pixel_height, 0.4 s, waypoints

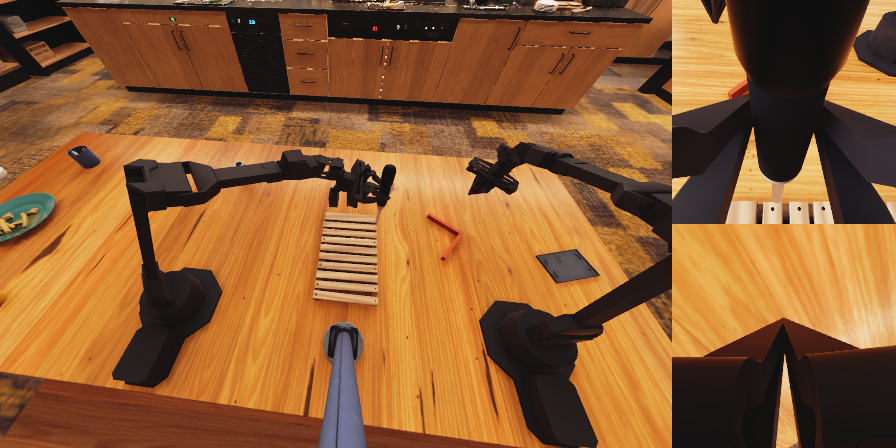R 457 549 534, -16 96 23, -84 -25 48, 0. L 138 457 434, 91 39 -11, -12 0 -99, 29. Camera 659, 0 81 59, 100 0 0

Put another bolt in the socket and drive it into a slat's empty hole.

R498196109498482488517 L384194197500500500495
